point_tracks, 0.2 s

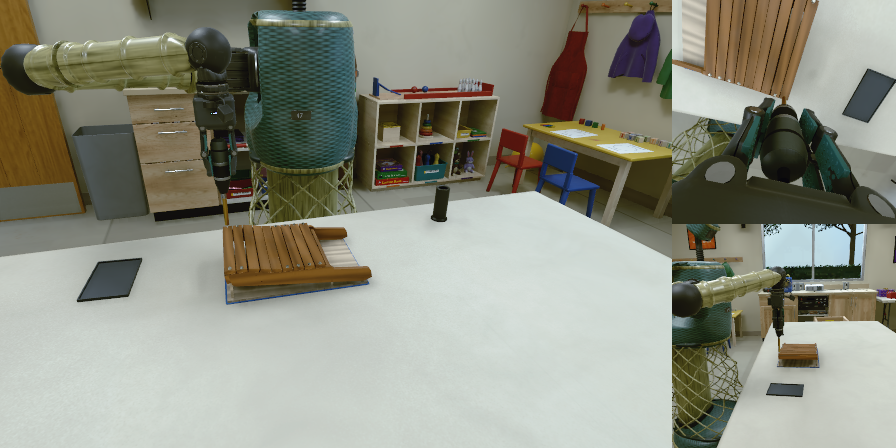R -255 -132 900, -2 89 45, -97 9 -24, 35. Base. Camera 517, 2 -89 -45
0: (213.8, 108.2, 0.846)
1: (232.6, 162.8, 0.906)
2: (206.8, 164.3, 0.893)
base: (0.000, 0.000, 0.000)

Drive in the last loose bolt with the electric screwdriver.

0: (213.0, 107.9, 0.845)
1: (229.6, 162.7, 0.905)
2: (208.4, 163.9, 0.894)
